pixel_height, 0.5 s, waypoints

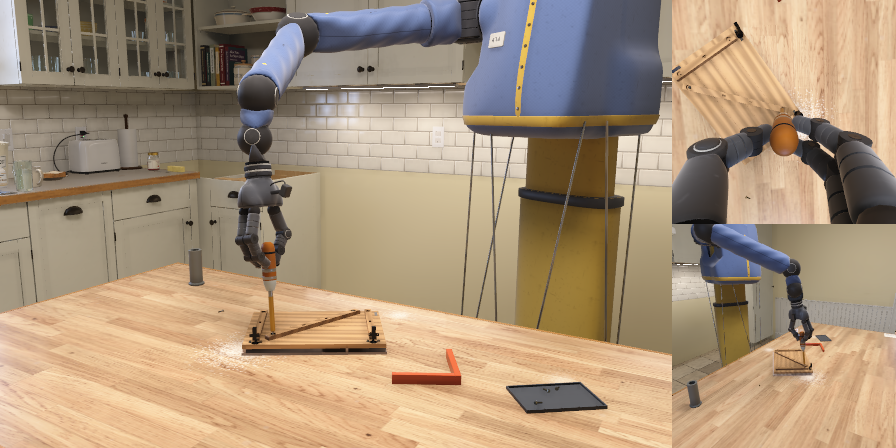R -153 324 1292, 9 98 -19, -63 -9 -77, 17, tips 0 -24 175, 15 19 177, -15 12 176. Base. Camera 523, 0 19 98, 100 0 0

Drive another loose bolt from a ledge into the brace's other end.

R267259199508500503485t500519492i500476489m500494498 B500501500
